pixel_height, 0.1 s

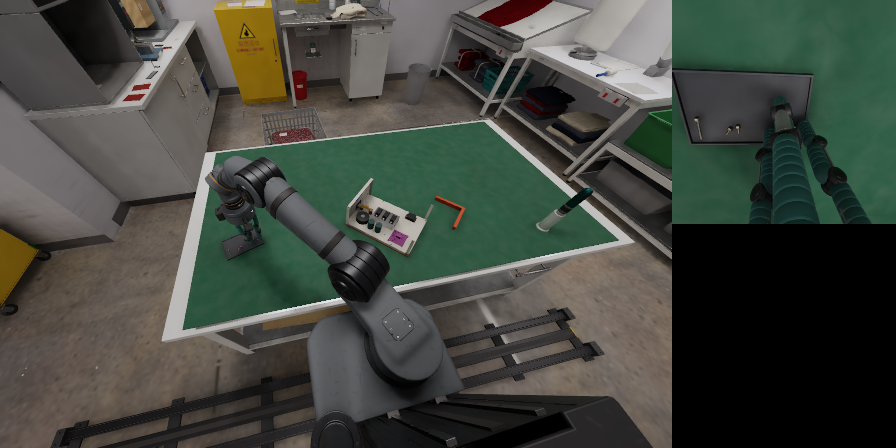R -333 750 497, 0 100 -1, 22 1 98, 34. Base. Camera 771, 0 80 60, 100 0 0

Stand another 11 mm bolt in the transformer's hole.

R251236022500500500500 B500500500
